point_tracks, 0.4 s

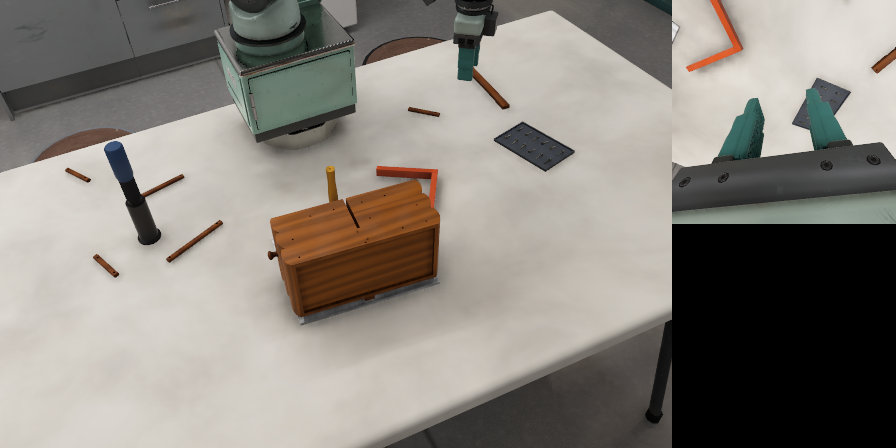R 262 -312 1271, 7 71 70, 34 -68 65, 46. Camera 920, -8 -71 -70
0: (471.9, 8.7, 1.187)
1: (463.7, 74.5, 1.250)
2: (470.5, 57.1, 1.293)

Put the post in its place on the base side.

0: (474.7, 2.3, 1.273)
1: (470.1, 64.4, 1.334)
2: (470.2, 48.0, 1.380)
